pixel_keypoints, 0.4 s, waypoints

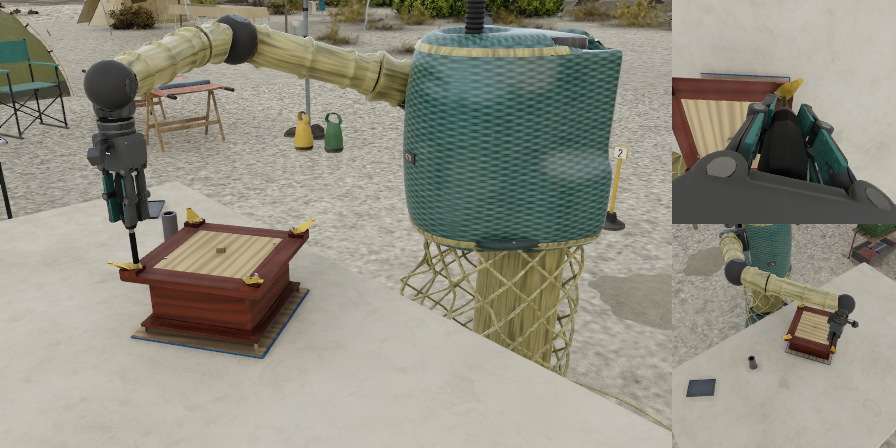R -385 -24 1151, 1 93 37, -87 -18 47, 29. Base. Camera 661, -1 -93 -37

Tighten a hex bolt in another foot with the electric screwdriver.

R284390501297485507290482495 B500500500
